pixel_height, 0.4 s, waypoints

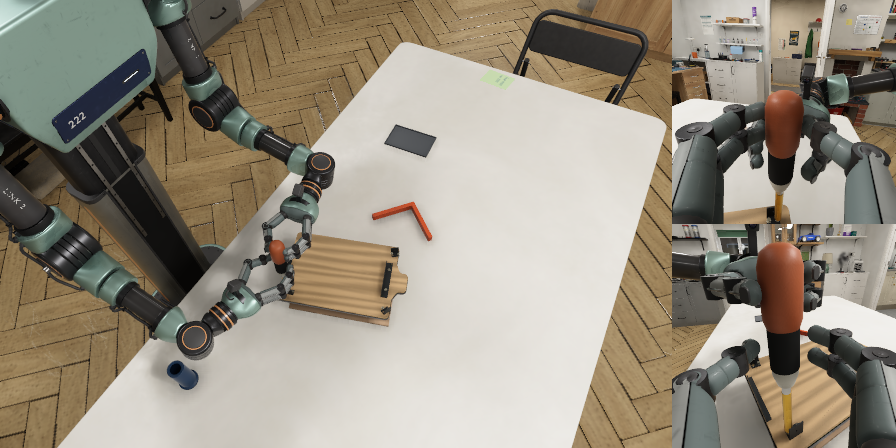R -174 874 477, 66 5 75, 75 -3 -66, 44, tips 0 -31 145, 12 30 147, -12 30 146. L -167 824 490, -37 0 -93, -93 0 37, 28, tips 0 22 145, 12 -23 146, -12 -22 146. Base. Camera 1088, -4 83 56, 100 5 0

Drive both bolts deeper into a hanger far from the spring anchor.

R278265210500500500494t500505500i500495500m500496501 L278249260500500500485t500467483i500526489m500526490 B500500500
